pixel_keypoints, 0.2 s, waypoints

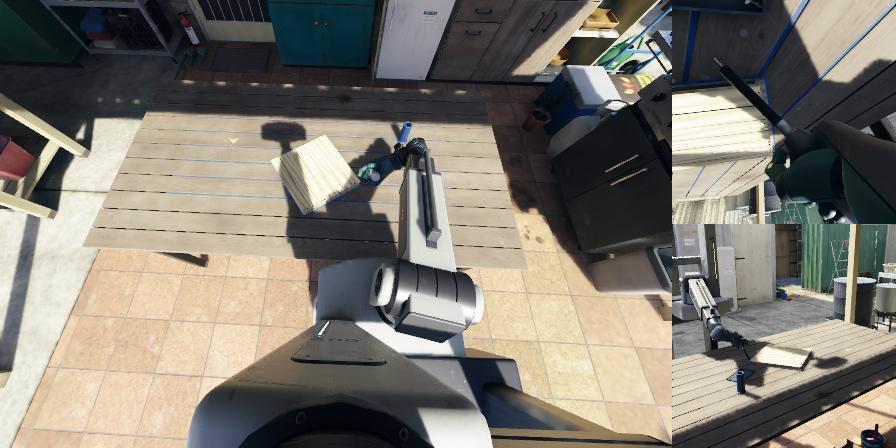R 82 -202 875, -99 -10 -2, -9 81 58, 0, tips 35 65 101, 18 32 74, 5 29 74, -8 26 68, -20 27 68. Base. Camera 884, 0 -36 -93

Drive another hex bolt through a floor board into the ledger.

R544427479514415490513422488t499502499i501500500m500500500r500502487l502501481 B500500500
